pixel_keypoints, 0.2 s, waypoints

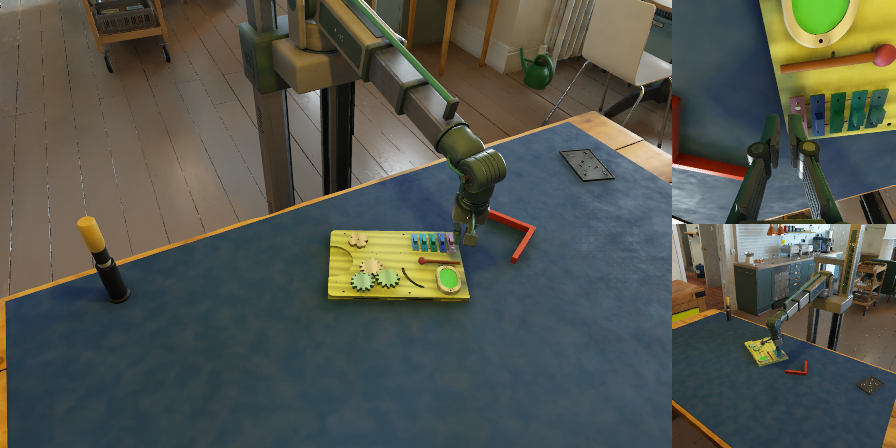R 293 32 1168, 3 60 80, -99 -10 11, 8. Base. Camera 872, 0 -74 -67

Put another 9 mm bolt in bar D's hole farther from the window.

R647446528646505514631498521
